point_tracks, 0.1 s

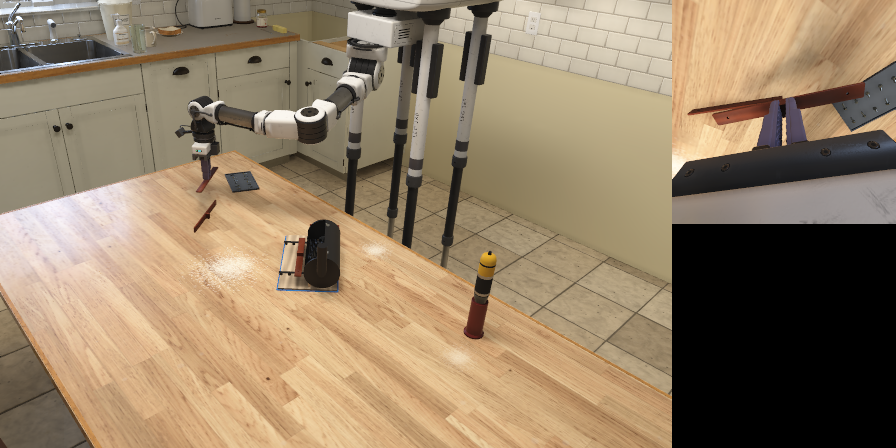R -422 -161 1833, -4 87 50, 10 -49 86, 7. Base. Camera 891, 4 -87 -50
0: (203.1, 139.1, 1.773)
1: (204.5, 175.5, 1.822)
2: (207.0, 172.0, 1.845)
base: (0.000, 0.000, 0.000)

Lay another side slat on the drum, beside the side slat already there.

0: (210.6, 144.3, 1.739)
1: (212.4, 181.1, 1.788)
2: (214.5, 177.8, 1.809)
